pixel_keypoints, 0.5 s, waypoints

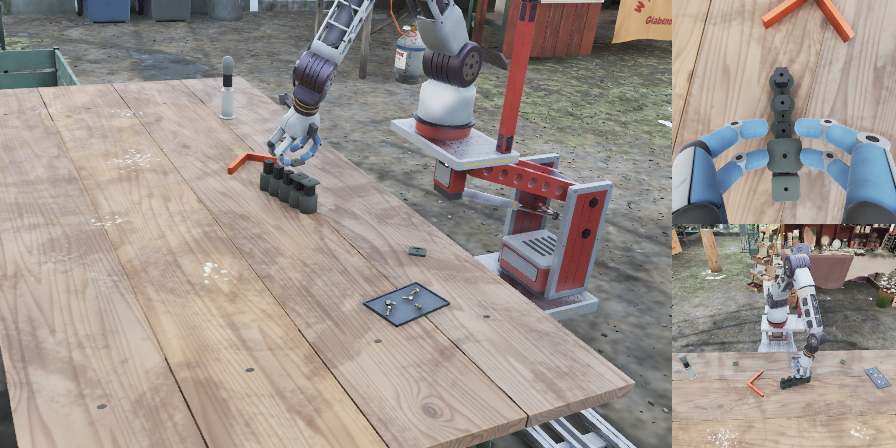R -112 -160 1853, -27 71 65, 75 -27 60, 25, tips 18 -23 130, 18 18 128, -18 25 131, -18 -25 130. Base. Camera 1544, 7 -90 -44

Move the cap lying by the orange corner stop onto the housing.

R461350500444406506457400502t500501500i500500500m500495498r500505498 B500500500
